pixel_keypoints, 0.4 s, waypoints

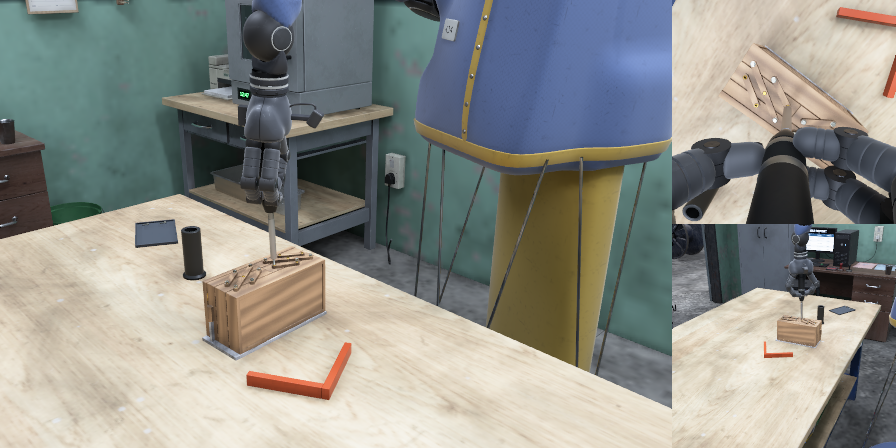R -110 -44 1073, -4 90 43, -18 41 -89, 15, tips 0 -24 159, 15 15 159, -15 13 160. Base. Camera 593, 0 -93 -37

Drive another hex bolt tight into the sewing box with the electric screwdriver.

R432355503434456497431461510t500512494i500491496m500490494
